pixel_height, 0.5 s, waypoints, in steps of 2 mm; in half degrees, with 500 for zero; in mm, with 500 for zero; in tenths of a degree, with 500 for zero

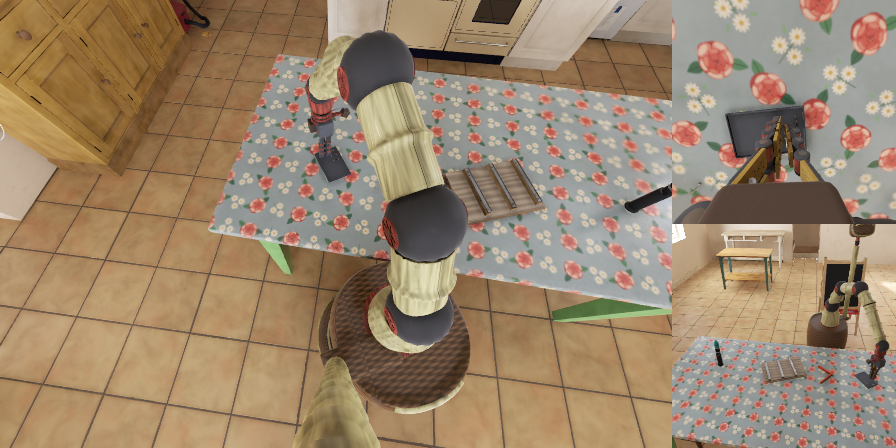R -44 807 664, 0 100 1, -35 -1 94, 6. Base. Camera 1622, 0 92 40, 100 0 0

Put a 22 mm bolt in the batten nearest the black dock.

R336149423499524500494 B500500500
